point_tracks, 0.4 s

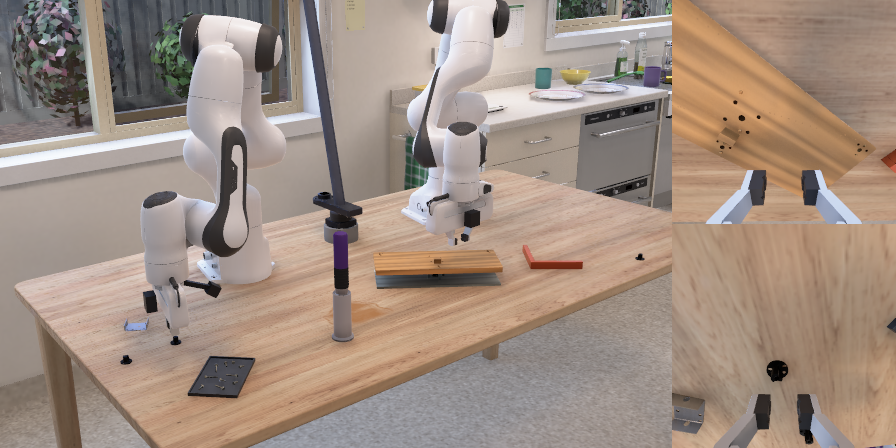R -346 215 1676, 2 95 31, 39 28 -88, 22. L 306 36 1968, 2 94 34, 80 -22 56, 30. Camera 768, -2 -95 -31
0: (166.5, 271.9, 1.639)
1: (169.6, 320.8, 1.695)
2: (173.7, 328.5, 1.658)
10: (459.6, 191.3, 1.928)
11: (465.3, 235.1, 1.982)
12: (451.1, 239.7, 1.954)

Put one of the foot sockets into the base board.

0: (168.5, 275.8, 1.650)
1: (175.7, 323.8, 1.707)
2: (171.3, 332.4, 1.668)
10: (480.1, 184.2, 1.950)
11: (481.0, 226.9, 2.011)
12: (476.2, 233.2, 1.968)
